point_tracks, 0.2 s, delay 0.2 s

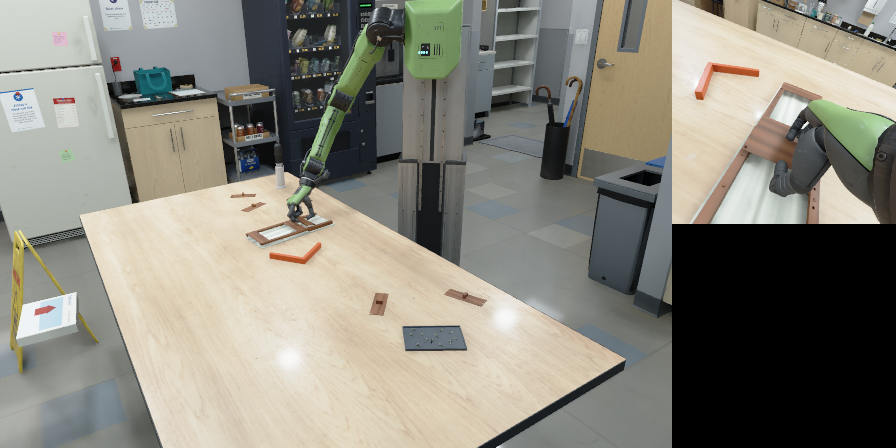R -125 -7 1940, 19 97 15, -81 24 -54, 20, tips 17 23 107, 17 71 107, 6 45 65, -10 42 57. Base. Camera 778, -4 -92 -40
0: (295.7, 190.3, 1.922)
1: (306.6, 220.0, 1.950)
2: (297.7, 222.5, 1.929)
3: (0.017, 0.023, 0.107)
4: (0.017, 0.071, 0.107)
5: (0.006, 0.045, 0.065)
6: (-0.010, 0.042, 0.057)
base: (0.000, 0.000, 0.000)

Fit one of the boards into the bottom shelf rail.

0: (295.9, 191.3, 1.923)
1: (305.1, 221.4, 1.948)
2: (299.6, 223.0, 1.934)
3: (0.017, 0.027, 0.106)
4: (0.018, 0.067, 0.106)
